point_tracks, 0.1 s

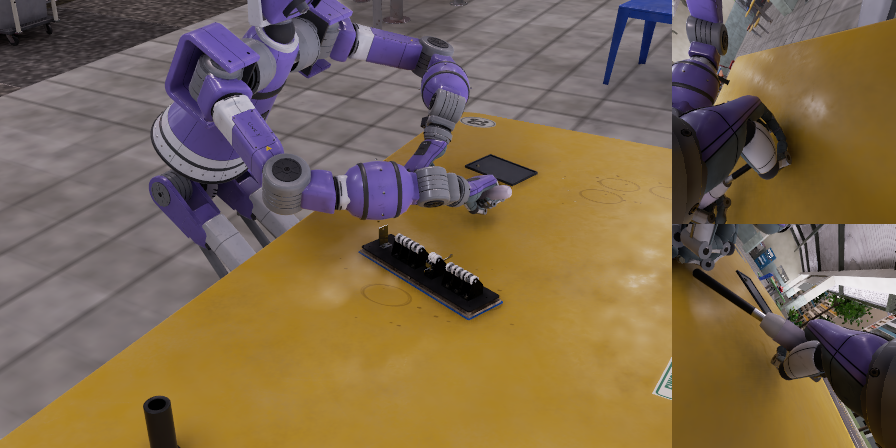R 342 -19 1873, 57 67 47, 49 -74 46, 0, tips 35 64 102, 20 40 65, 6 39 65, -10 37 58. L 203 -53 1984, 21 95 24, 79 -31 52, 0, tips 17 -41 105, 19 -53 107, 7 -45 63, -10 -43 56. Base. Camera 905, -3 -88 -48
0: (465.5, 175.4, 1.816)
1: (491.1, 217.5, 1.868)
2: (494.9, 210.7, 1.878)
3: (0.035, 0.064, 0.102)
4: (0.020, 0.040, 0.065)
5: (0.006, 0.039, 0.065)
6: (-0.010, 0.037, 0.058)
10: (413.7, 149.2, 1.955)
11: (426.9, 198.5, 1.989)
12: (420.4, 201.1, 1.979)
13: (0.017, -0.041, 0.105)
14: (0.019, -0.053, 0.107)
15: (0.007, -0.045, 0.063)
16: (-0.010, -0.043, 0.056)
base: (0.000, 0.000, 0.000)

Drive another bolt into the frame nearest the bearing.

0: (465.6, 175.0, 1.816)
1: (491.1, 217.3, 1.868)
2: (494.8, 210.5, 1.877)
3: (0.034, 0.065, 0.101)
4: (0.021, 0.046, 0.058)
5: (0.005, 0.047, 0.059)
6: (-0.010, 0.044, 0.052)
10: (413.7, 149.9, 1.956)
11: (426.9, 199.2, 1.990)
12: (420.4, 201.8, 1.980)
13: (0.018, -0.045, 0.103)
14: (0.020, -0.051, 0.106)
